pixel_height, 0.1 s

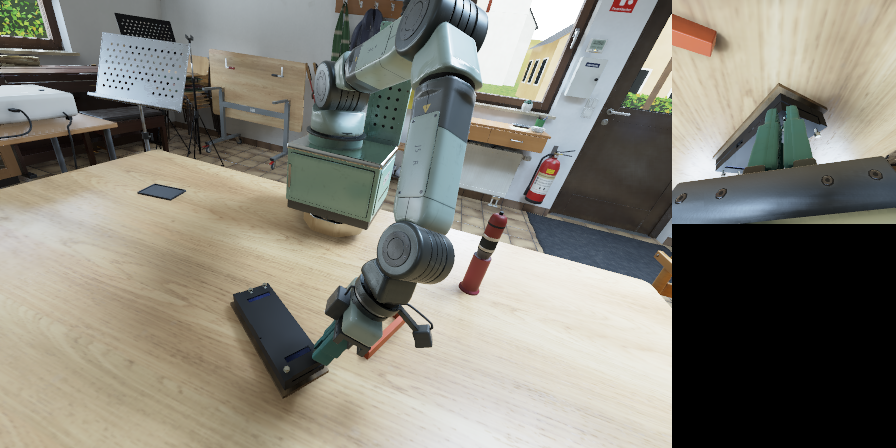R 31 410 322, -42 91 2, -11 -3 -99, 8. Camera 458, 6 49 87, 99 -12 0

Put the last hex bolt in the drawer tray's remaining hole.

R324350048500500500492
